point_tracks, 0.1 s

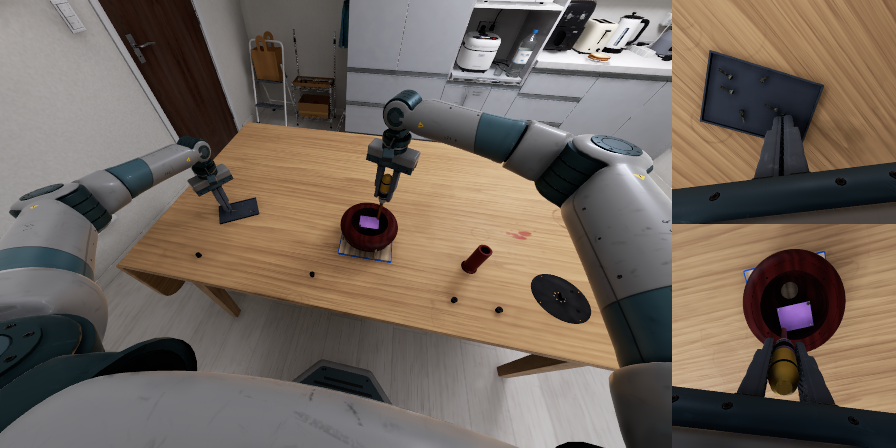R 149 -92 705, 0 63 78, -85 -41 33, 29. L -431 -66 886, 1 63 78, -70 56 -44, 2. Base. Camera 1426, 0 -63 -78
0: (389.9, 161.7, 0.612)
1: (389.7, 196.7, 0.697)
2: (375.3, 190.9, 0.713)
10: (212.9, 183.2, 0.792)
11: (223.4, 207.9, 0.881)
12: (228.5, 205.0, 0.891)
base: (0.000, 0.000, 0.000)

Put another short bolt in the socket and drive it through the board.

0: (389.7, 163.9, 0.617)
1: (388.0, 197.9, 0.703)
2: (376.6, 193.2, 0.716)
10: (213.0, 183.2, 0.793)
11: (223.7, 207.7, 0.882)
12: (228.4, 205.1, 0.891)
